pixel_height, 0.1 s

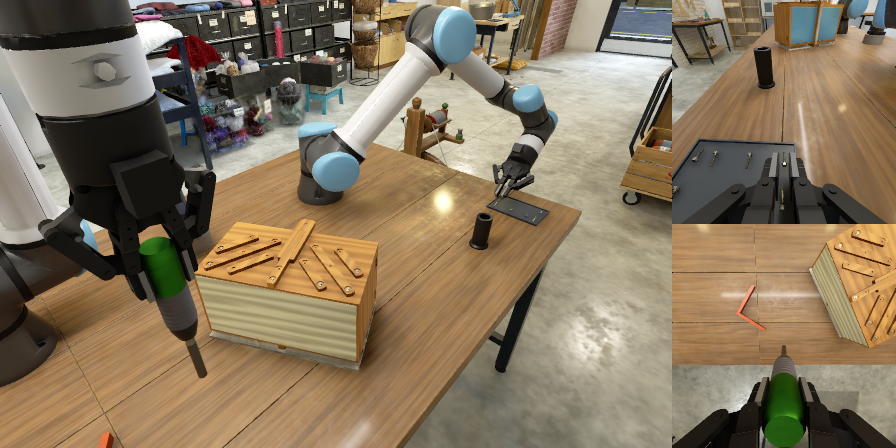R -164 224 262, 1 100 0, 70 0 72, 31. L 487 578 1000, -58 53 -62, -73 0 68, 10. Camera 619, -1 57 82, 100 3 0

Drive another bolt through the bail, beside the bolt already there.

R161265396500500500490 L501190040500499500500
